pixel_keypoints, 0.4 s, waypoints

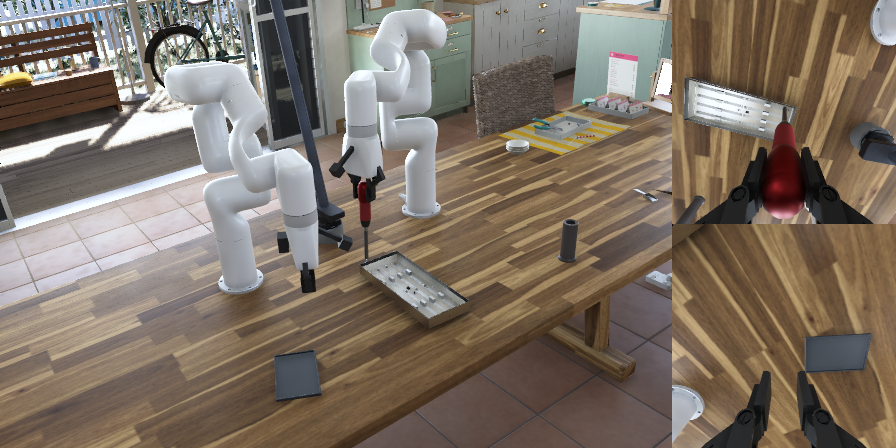R -64 124 1407, 8 89 46, 6 45 -89, 27. L 72 -86 1571, 6 90 43, -71 -27 65, 35. Camera 920, -8 -88 -46

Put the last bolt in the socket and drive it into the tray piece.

R465511500471572500471588500 L525398519526460514530464527
